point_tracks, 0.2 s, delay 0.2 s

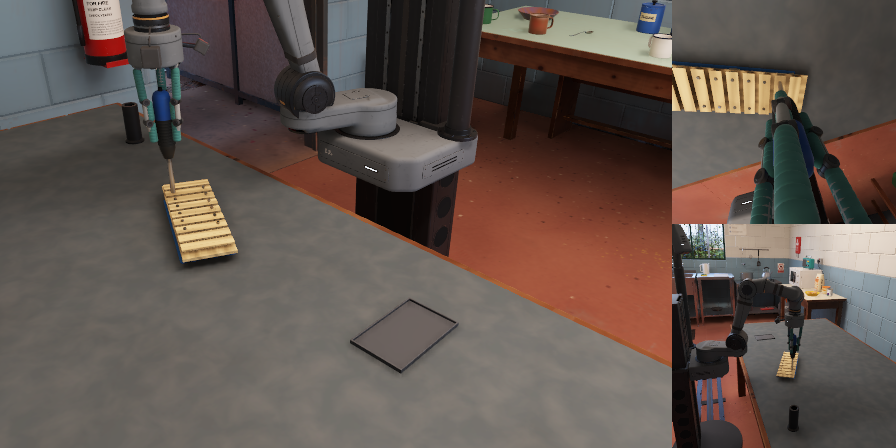R -335 -181 1225, -1 87 49, -93 -19 32, 34. Base. Camera 612, 1 -87 -49
0: (156.8, 70.6, 1.166)
1: (176.3, 133.1, 1.216)
2: (152.9, 129.1, 1.233)
base: (0.000, 0.000, 0.000)

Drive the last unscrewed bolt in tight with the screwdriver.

0: (157.1, 72.7, 1.168)
1: (173.5, 134.5, 1.220)
2: (156.3, 131.5, 1.233)
